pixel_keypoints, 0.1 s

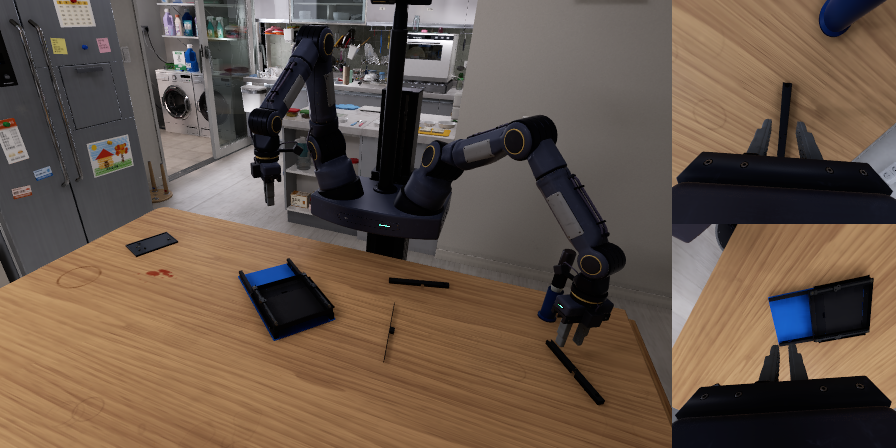R -193 -70 1136, -3 89 46, 39 43 -82, 13. L 556 276 933, -3 89 46, 99 -4 13, 35. Base. Camera 723, 3 -89 -46

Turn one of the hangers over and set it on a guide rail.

R431403500432460500435466500 L747621502 B500500500
